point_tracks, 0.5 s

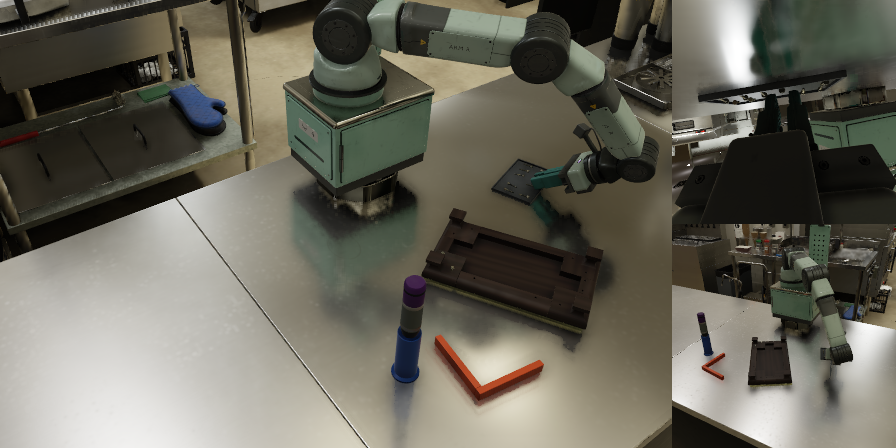R 468 -100 1427, -65 14 74, -59 53 -61, 12. Camera 882, 0 -76 -65
0: (588.7, 168.6, 1.338)
1: (541.4, 176.1, 1.437)
2: (536.0, 182.9, 1.417)

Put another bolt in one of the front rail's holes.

0: (585.6, 170.1, 1.345)
1: (538.7, 177.5, 1.444)
2: (533.3, 184.3, 1.424)
